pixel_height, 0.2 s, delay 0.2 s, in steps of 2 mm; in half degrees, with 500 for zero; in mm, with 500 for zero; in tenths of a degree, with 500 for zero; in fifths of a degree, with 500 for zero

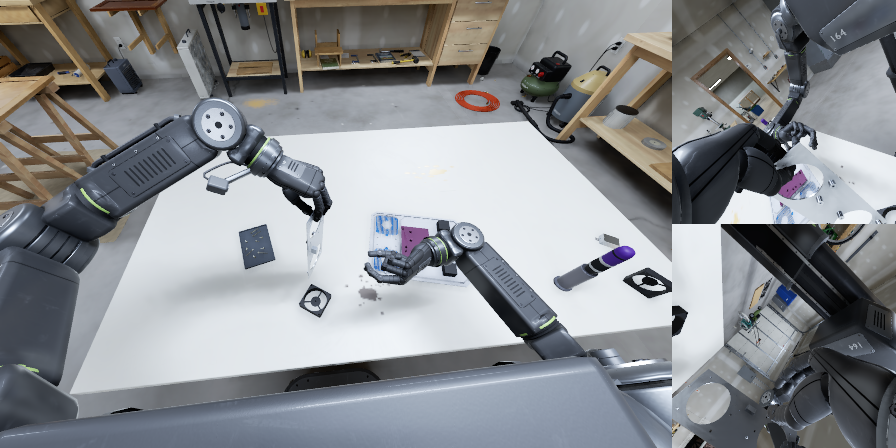R 74 455 233, -95 2 30, -30 -7 -95, 19, tips 12 23 105, 20 55 105, 6 55 105, -8 34 55, -18 34 48. L -41 350 275, 20 98 -5, -95 20 24, 0, tips 14 -40 101, 19 -44 104, 5 -44 103, -8 -36 47, -18 -35 43. Base. Head -6 54. Camera 1449, 0 81 59, 100 0 0

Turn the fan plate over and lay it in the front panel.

R370260497500500500499t500500499i500501500m500500500r500500501l500500500 L313213550500500500501t501494497i499503499m500502499r500500501l500500500 B500500500 E500500
